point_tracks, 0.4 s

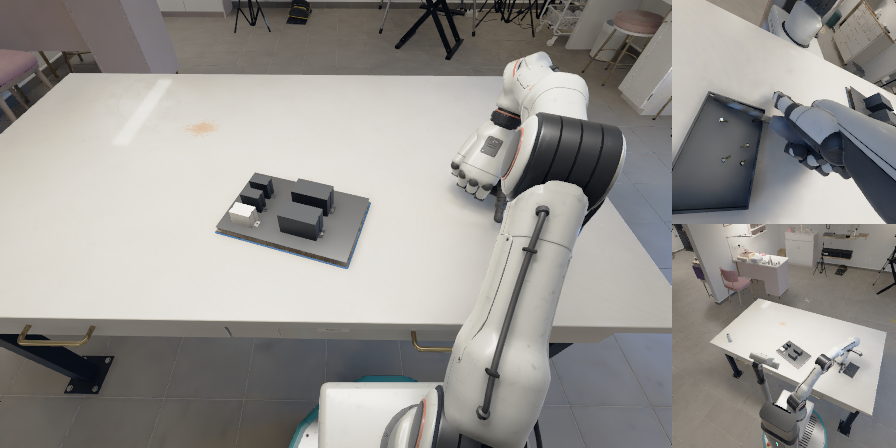R 359 -68 847, 7 50 86, -58 72 -37, 0, tips 93 135 113, 30 46 98, 7 46 82, -16 47 78, -41 59 64. Base. Head 0 50. Camera 592, 0 -64 -77
0: (489.1, 166.5, 0.744)
1: (475.0, 194.0, 0.851)
2: (471.8, 199.3, 0.844)
3: (0.093, 0.135, 0.113)
4: (0.030, 0.046, 0.098)
5: (0.007, 0.046, 0.082)
6: (-0.016, 0.047, 0.078)
7: (-0.041, 0.059, 0.064)
base: (0.000, 0.000, 0.000)
head: (0.000, 0.874)

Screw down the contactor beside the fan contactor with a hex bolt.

0: (485.8, 158.4, 0.740)
1: (471.1, 186.4, 0.848)
2: (467.7, 191.7, 0.841)
3: (0.091, 0.136, 0.114)
4: (0.031, 0.046, 0.094)
5: (0.008, 0.049, 0.081)
6: (-0.016, 0.049, 0.076)
